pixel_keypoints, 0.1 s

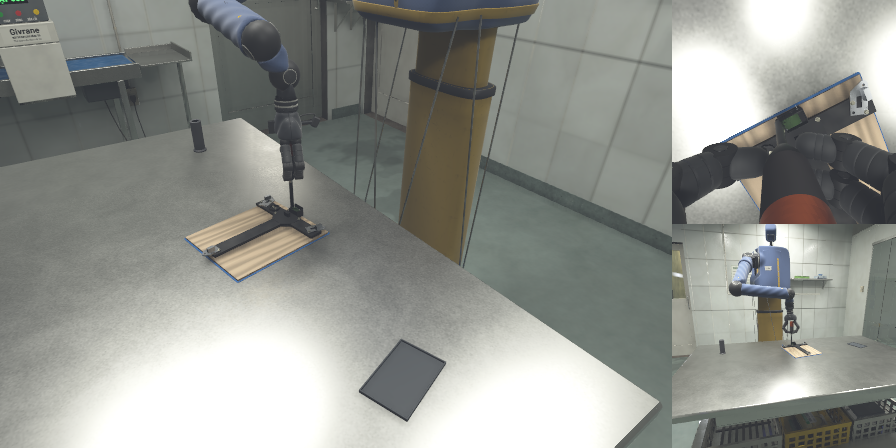R -122 -131 1216, 1 88 47, 24 45 -86, 20, tips 0 -23 158, 15 18 160, -15 21 160. Base. Camera 669, 0 -84 -54

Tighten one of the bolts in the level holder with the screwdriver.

R451364502453426497455431507t500511495i500492495m500491495 B500500500
